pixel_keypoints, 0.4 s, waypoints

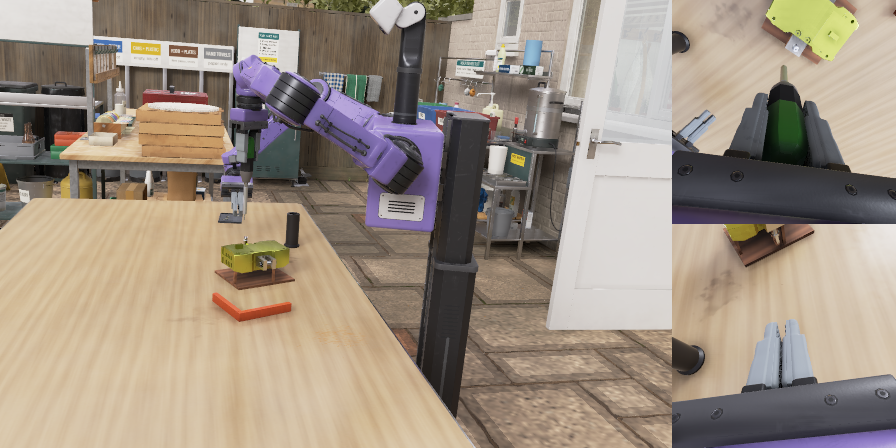R -293 -40 1883, 14 77 -62, -97 -2 -24, 6. L -228 -174 1623, -8 96 26, -56 17 -81, 32. Base. Camera 1320, 7 -96 -25

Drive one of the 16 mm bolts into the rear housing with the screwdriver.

R388423506404475536394477527 L422354481416427481424423481 B500500500
